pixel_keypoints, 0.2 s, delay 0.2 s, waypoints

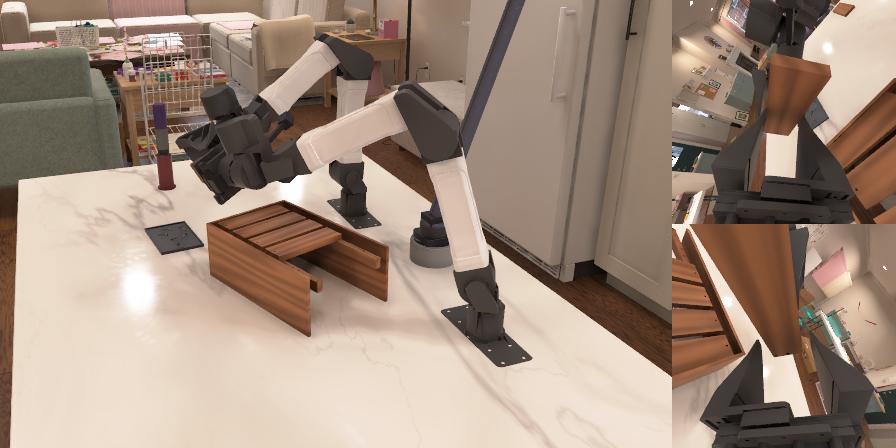R -239 -125 1434, -23 55 -81, -50 -78 -38, 62. L -200 -135 1407, -51 -11 86, 49 78 39, 42. Camera 1443, 0 -92 -40

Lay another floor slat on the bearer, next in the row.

R399361505390426506367376506 L421398500404411499388378501
